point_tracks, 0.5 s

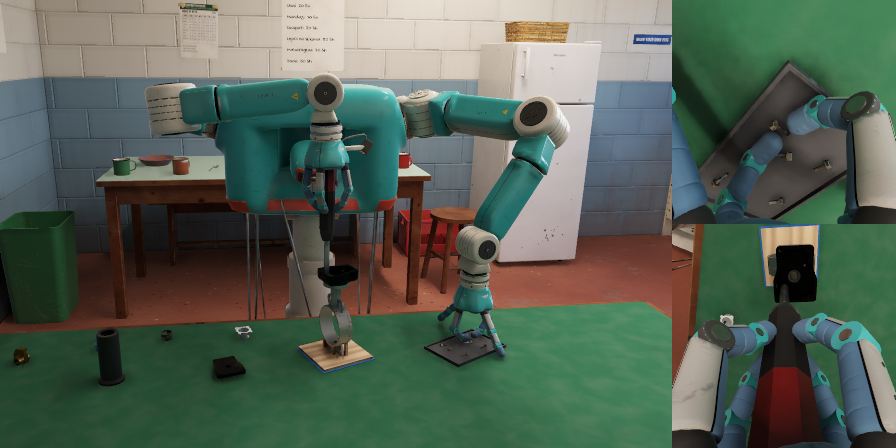R -17 -36 1155, 1 96 28, -30 27 -91, 21, tips 0 -16 123, 17 0 123, 0 18 123, -17 0 122. L 290 249 1300, -1 96 27, 86 -13 49, 10, tips 0 12 111, 96 0 109, 0 -11 111, -92 0 112. Base. Camera 587, 1 -96 -27
0: (325.3, 142.1, 1.122)
1: (329.7, 201.8, 1.174)
2: (323.0, 206.9, 1.137)
3: (0.000, -0.016, 0.123)
4: (0.017, 0.000, 0.123)
5: (0.000, 0.018, 0.123)
6: (-0.017, 0.000, 0.122)
10: (472.8, 286.2, 1.268)
11: (473.9, 336.5, 1.307)
12: (463.5, 339.5, 1.293)
13: (0.000, 0.012, 0.111)
14: (0.096, 0.000, 0.109)
15: (0.000, -0.011, 0.111)
16: (-0.092, 0.000, 0.112)
base: (0.000, 0.000, 0.000)

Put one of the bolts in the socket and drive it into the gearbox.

0: (324.9, 144.7, 1.123)
1: (328.0, 205.0, 1.169)
2: (323.6, 208.4, 1.145)
3: (0.001, 0.005, 0.110)
4: (-0.013, 0.003, 0.103)
5: (0.005, -0.013, 0.102)
6: (0.009, 0.004, 0.106)
10: (473.3, 288.0, 1.268)
11: (474.4, 338.2, 1.307)
12: (464.1, 341.3, 1.293)
13: (0.000, 0.011, 0.112)
14: (0.097, 0.000, 0.108)
15: (0.000, -0.011, 0.112)
16: (-0.095, 0.000, 0.109)
